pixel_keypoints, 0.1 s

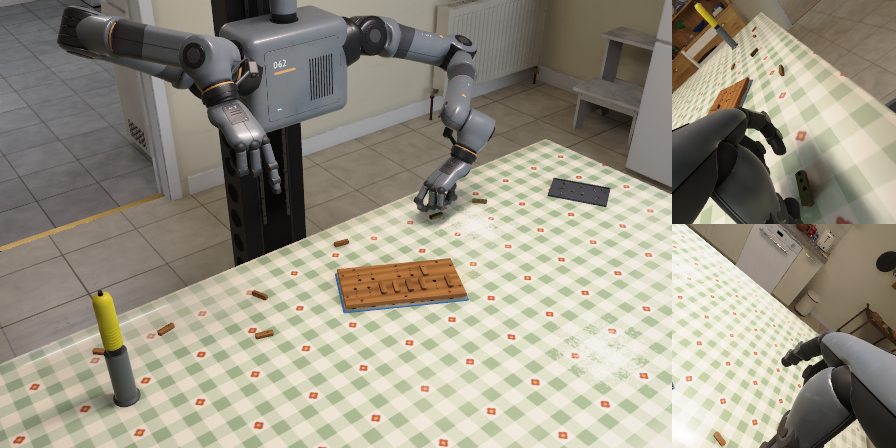R -148 -87 1242, 2 84 55, 58 43 -69, 71, tips 17 -13 122, 29 105 124, 6 44 75, -13 40 67. L 251 -38 1732, 1 84 54, 77 -35 53, 29, tips 17 -15 108, 27 -78 109, 6 -44 75, -13 -40 67. Base. Camera 950, -2 -84 -55

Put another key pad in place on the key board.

R411334500403411501431442498t500500500i500500500m500500500r500500501 L602413501605473500593482503t500500500i500500500m500500500r500500500 B500500500
